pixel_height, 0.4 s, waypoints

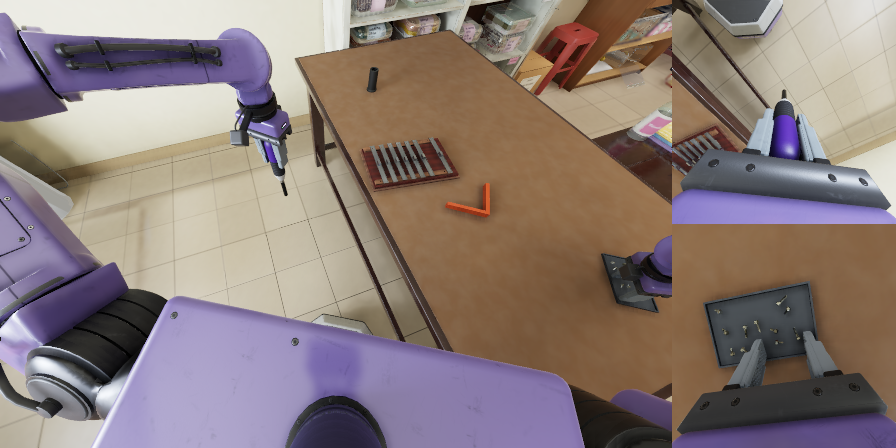R 788 626 147, 33 94 -9, -25 0 -97, 54. L -146 405 400, 0 100 0, -91 0 42, 31. Base. Camera 645, 0 88 48, 100 0 0

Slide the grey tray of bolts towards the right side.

R621285018500500500501 L274157241500500500490 B500500500
